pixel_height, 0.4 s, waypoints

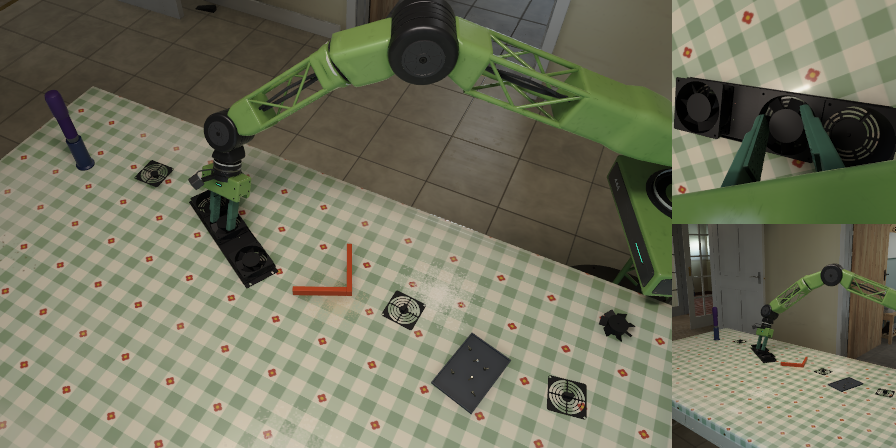R -270 1060 847, -16 91 -39, -83 9 55, 41. Base. Camera 1084, 0 78 63, 100 0 0

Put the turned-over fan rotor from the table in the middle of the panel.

R221224023502500503491 B500500500
